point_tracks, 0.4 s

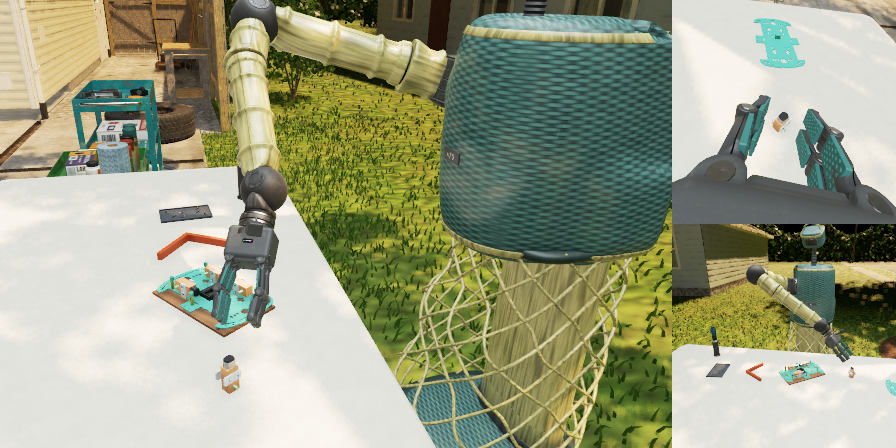R -163 147 844, -13 91 -40, -99 -7 15, 46. Base. Camera 599, 3 -92 -40
0: (251.2, 244.7, 0.893)
1: (256.2, 313.5, 0.839)
2: (217.9, 309.4, 0.849)
base: (0.000, 0.000, 0.000)

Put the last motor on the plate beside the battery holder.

0: (276.8, 253.0, 0.895)
1: (262.9, 320.7, 0.834)
2: (229.8, 309.0, 0.860)
